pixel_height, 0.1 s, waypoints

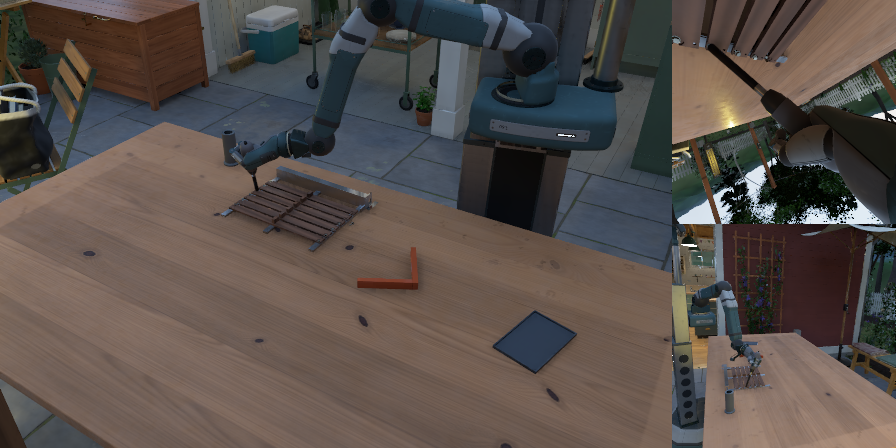R -274 715 1443, -78 -14 61, -60 45 -67, 0, tips 35 63 103, 20 37 68, 6 35 70. Base. Camera 880, -1 55 83, 100 1 0

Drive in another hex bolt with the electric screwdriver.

R231139175495502501500t500501499i500509491m501507485 B500500499
